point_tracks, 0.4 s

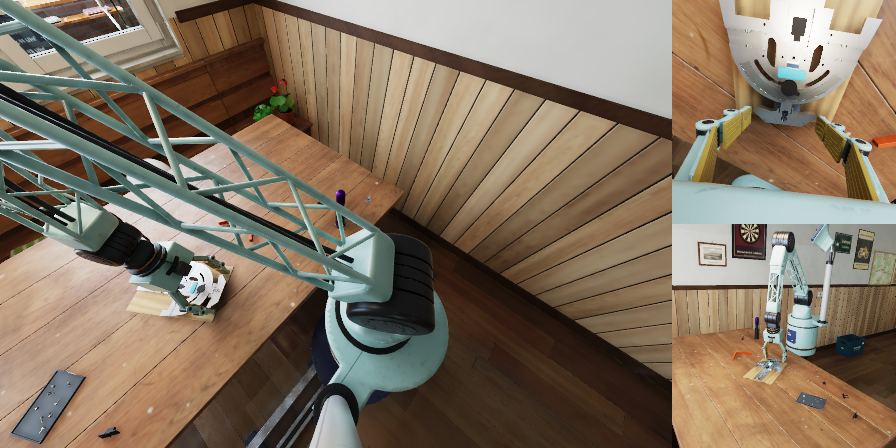R -415 227 773, 27 55 79, 12 -84 54, 125. Base. Head -50 57. Camera 1571, 0 -54 -84
0: (187.0, 276.3, 0.678)
1: (205.7, 310.7, 0.734)
2: (222.7, 269.0, 0.811)
base: (0.000, 0.000, 0.000)
head: (-0.877, 0.998)

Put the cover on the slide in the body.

0: (184.4, 261.7, 0.666)
1: (202.9, 292.5, 0.732)
2: (219.4, 263.4, 0.787)
